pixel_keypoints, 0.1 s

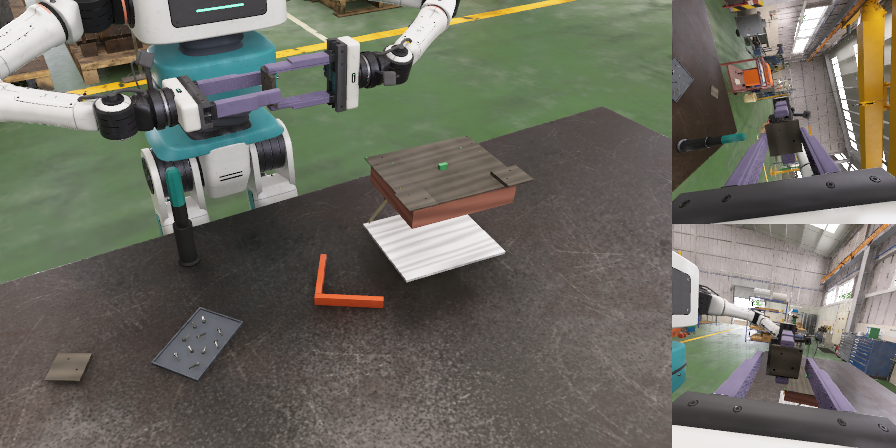R -129 -245 1060, 89 -28 37, 46 52 -72, 78. L -113 -247 1067, -89 26 -37, 1 -82 -58, 58. Base. Camera 802, 0 -81 -59

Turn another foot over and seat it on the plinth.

R362315500417281500437310500 L497279500437268503438321497 B500500500
